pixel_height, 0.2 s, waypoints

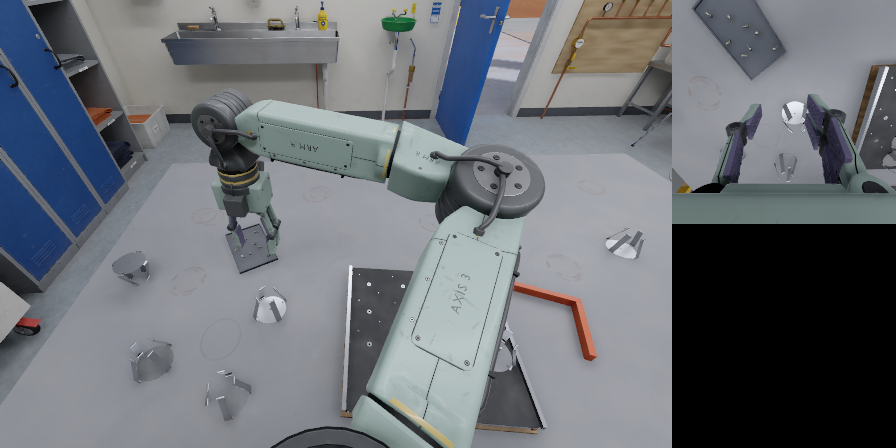R -159 417 415, 0 100 0, 99 0 -12, 57. Base. Camera 557, 0 67 74, 100 0 0

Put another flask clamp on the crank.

R256245137500481500503 B500500500
